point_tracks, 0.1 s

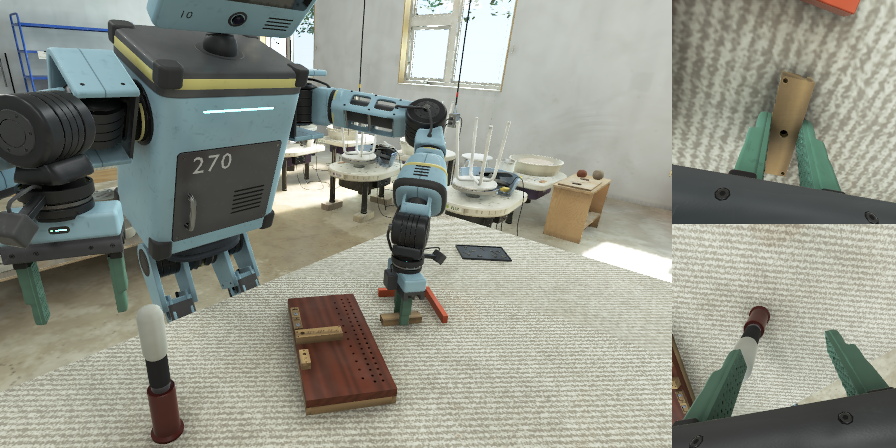R -301 97 487, -3 93 37, -93 10 -35, 72. L 147 206 924, -4 93 37, 20 37 -91, 23. Base. Camera 1303, 4 -93 -37
0: (60.3, 209.5, 0.443)
1: (124.7, 298.2, 0.503)
2: (35.7, 311.6, 0.471)
10: (405.6, 267.1, 0.880)
11: (403.7, 320.0, 0.904)
12: (397.0, 309.0, 0.944)
base: (0.000, 0.000, 0.000)

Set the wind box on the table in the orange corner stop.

0: (60.4, 209.5, 0.443)
1: (124.8, 298.2, 0.503)
2: (35.8, 311.6, 0.471)
10: (405.6, 267.3, 0.881)
11: (404.8, 322.0, 0.899)
12: (396.0, 307.4, 0.951)
